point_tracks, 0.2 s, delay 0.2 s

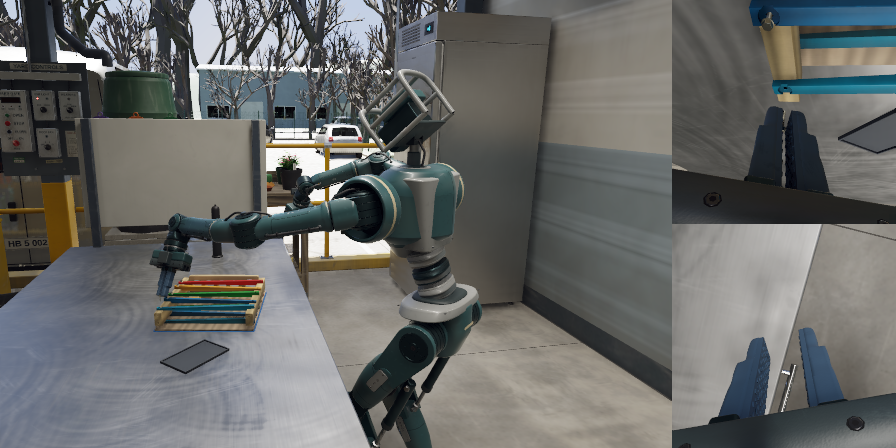R -168 25 1978, -24 83 50, 77 -15 62, 24. L -506 200 1429, -17 94 -30, 95 8 -29, 5. Base. Camera 1387, 1 -97 -22
0: (299.5, 203.8, 1.918)
1: (288.9, 230.0, 1.964)
2: (297.9, 228.3, 1.991)
10: (172.6, 252.1, 1.465)
11: (165.3, 291.9, 1.425)
12: (158.1, 290.9, 1.432)
base: (0.000, 0.000, 0.000)

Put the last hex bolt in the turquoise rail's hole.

0: (299.6, 203.8, 1.918)
1: (288.9, 229.9, 1.964)
2: (297.9, 228.3, 1.991)
10: (173.1, 257.5, 1.470)
11: (165.2, 297.3, 1.430)
12: (158.6, 296.3, 1.437)
